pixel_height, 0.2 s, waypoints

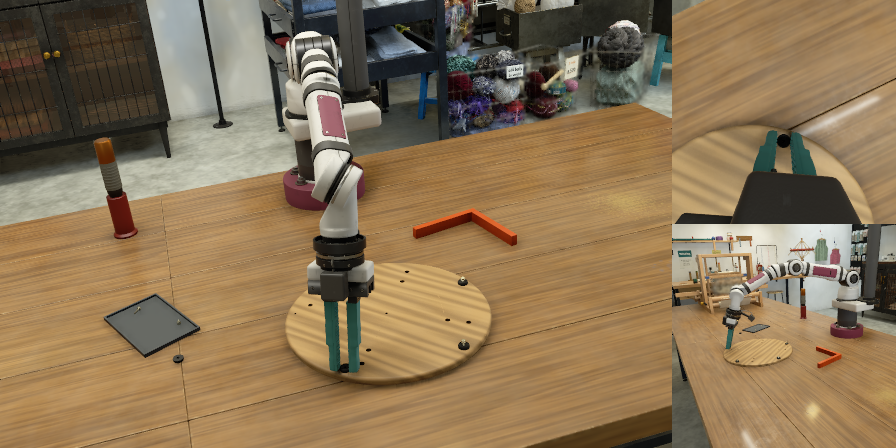R -51 608 802, -6 97 -25, -96 1 27, 15. Camera 634, -5 45 89, 99 10 0

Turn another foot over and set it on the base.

R343360026500500500498
